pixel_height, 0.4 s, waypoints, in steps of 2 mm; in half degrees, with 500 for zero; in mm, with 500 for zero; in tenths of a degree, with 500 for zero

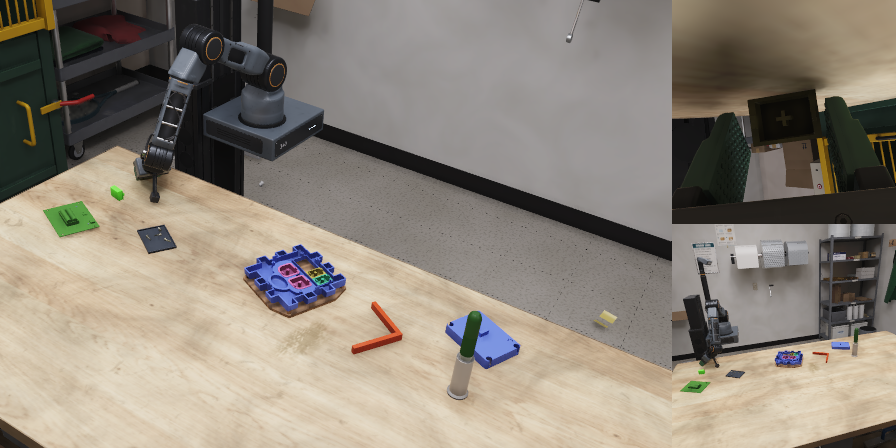R -489 1174 2000, -35 67 66, -88 0 -47, 53. Base. Camera 1964, 4 55 83, 100 -8 0

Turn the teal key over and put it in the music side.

R147173393518500508500 B500500500
